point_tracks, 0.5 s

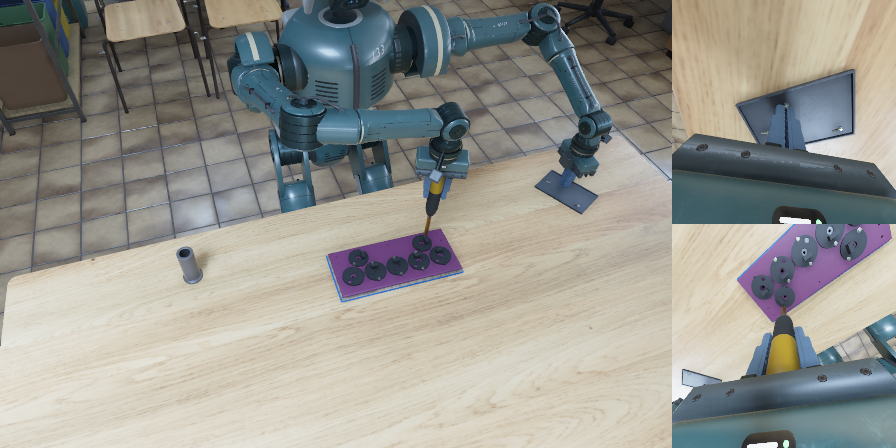R 231 -73 1163, 0 63 77, -99 -9 8, 30. L 658 -120 1431, -1 64 77, 25 75 -62, 2. Base. Camera 1031, 1 -64 -77
0: (442.7, 153.3, 1.070)
1: (444.7, 192.5, 1.161)
2: (423.3, 190.6, 1.165)
10: (580.5, 149.9, 1.338)
11: (566.4, 183.9, 1.424)
12: (562.4, 178.7, 1.437)
base: (0.000, 0.000, 0.000)

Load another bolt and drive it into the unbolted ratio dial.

0: (443.8, 152.3, 1.069)
1: (439.3, 191.0, 1.161)
2: (430.6, 190.2, 1.162)
10: (580.5, 150.2, 1.339)
11: (566.2, 184.0, 1.425)
12: (562.5, 179.1, 1.438)
